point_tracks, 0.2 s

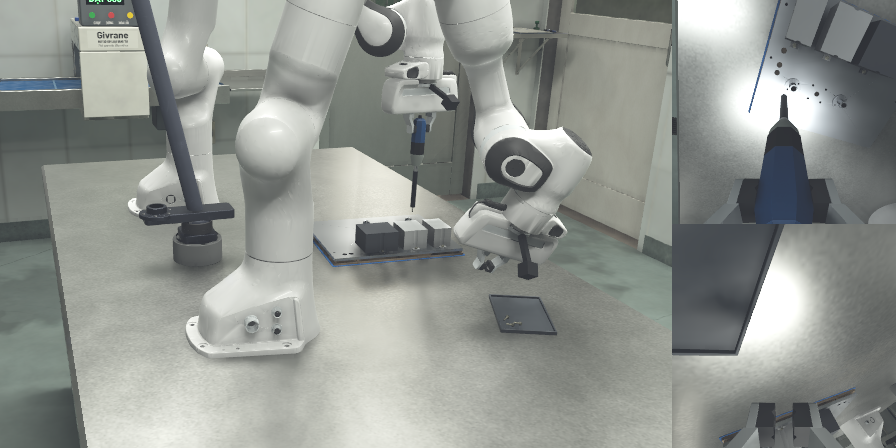R 277 74 1426, -46 76 45, -85 -24 -46, 11. L 187 -218 1736, -4 96 26, -80 13 -58, 30. Camera 591, 3 -95 -32
0: (521.9, 213.4, 1.372)
1: (491.1, 265.0, 1.433)
2: (478.3, 261.3, 1.419)
10: (421.7, 72.1, 1.704)
11: (409.8, 126.9, 1.721)
12: (426.3, 125.7, 1.750)

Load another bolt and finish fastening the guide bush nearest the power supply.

0: (522.2, 214.6, 1.361)
1: (494.8, 267.7, 1.424)
2: (484.5, 268.4, 1.403)
10: (420.3, 80.0, 1.705)
11: (413.2, 134.2, 1.732)
12: (419.8, 133.6, 1.743)
